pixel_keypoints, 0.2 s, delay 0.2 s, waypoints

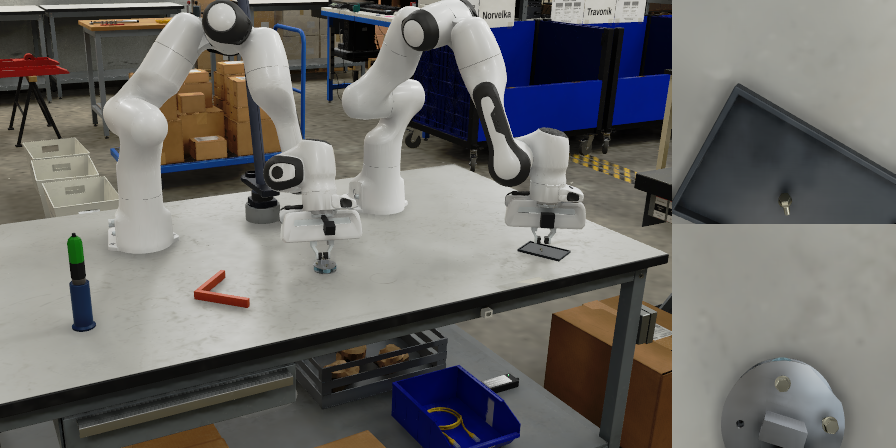R -33 76 1914, 5 100 1, -97 5 -23, 6. L 536 39 2006, -1 95 31, 99 4 -9, 11. Camera 749, 1 -94 -34

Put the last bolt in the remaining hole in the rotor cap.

R483472500490543500482544500 L708453499709521498700520497
